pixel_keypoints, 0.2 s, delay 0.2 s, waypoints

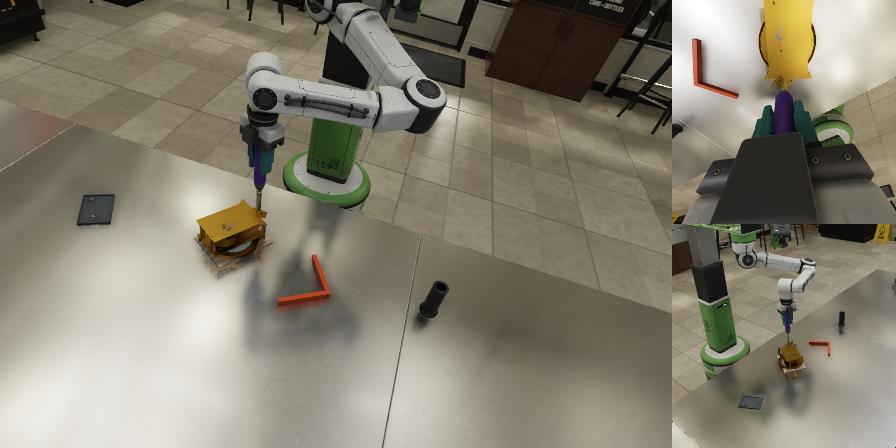R -181 -141 1001, -17 72 68, -76 -53 37, 29. Base. Camera 846, 17 -72 -68

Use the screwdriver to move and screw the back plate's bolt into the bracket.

R426345500427414506421407495 B500500500
